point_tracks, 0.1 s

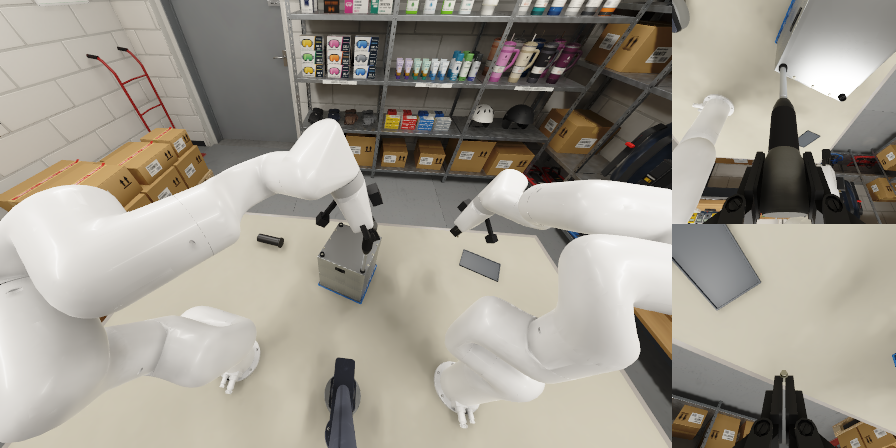R 459 23 846, -14 55 83, -88 32 -36, 2. L 86 11 563, 42 61 67, -3 -73 68, 34. Camera 1568, 0 -68 -73
0: (477.5, 210.2, 0.747)
1: (458.5, 228.1, 0.850)
2: (454.5, 230.1, 0.842)
10: (351.2, 194.3, 0.483)
11: (367.7, 219.8, 0.581)
12: (370.6, 235.7, 0.545)

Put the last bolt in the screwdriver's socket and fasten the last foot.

0: (475.7, 206.9, 0.746)
1: (452.7, 225.5, 0.845)
2: (450.9, 228.6, 0.833)
10: (351.1, 196.4, 0.487)
11: (367.8, 223.3, 0.581)
12: (369.9, 235.1, 0.554)
